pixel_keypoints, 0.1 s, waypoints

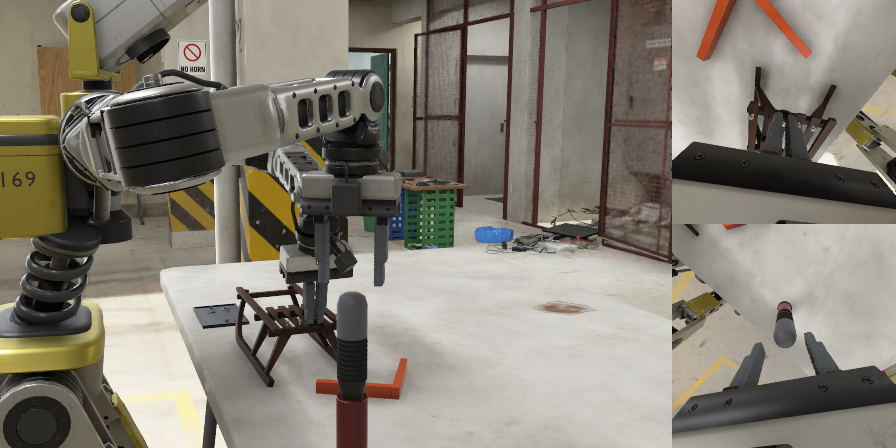R 18 60 862, 0 99 16, 98 3 -19, 56. L -36 150 1192, -5 93 38, -95 7 -32, 6. Base. Camera 447, 0 -99 -16

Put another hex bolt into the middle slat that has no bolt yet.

R515423500 L479536500471635501483633500 B500500500
